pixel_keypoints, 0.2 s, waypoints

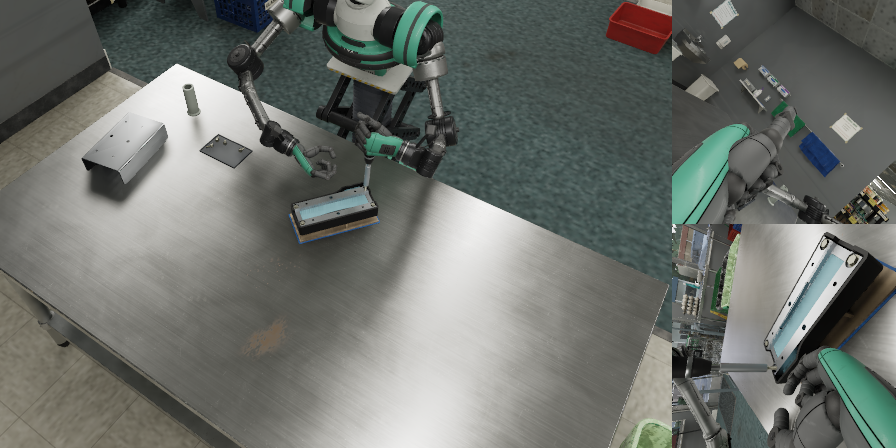R 6 -187 1751, 100 -9 1, 9 99 -8, 7, tips 17 31 106, 18 63 108, 6 43 74, -10 40 66, -22 40 59. L 70 -290 1601, -48 -74 47, 84 -25 47, 0, tips 67 -95 79, 22 -40 72, 5 -39 71, -11 -36 70, -28 -42 72. Base. Camera 1349, -1 -63 -77

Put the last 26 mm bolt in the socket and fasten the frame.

R461410500500401500501410500t500500500i500499500m500500500r500500498l500500499 L544382500524338501518341502t497498500i500499497m500498496r500498496l500499499 B500500500
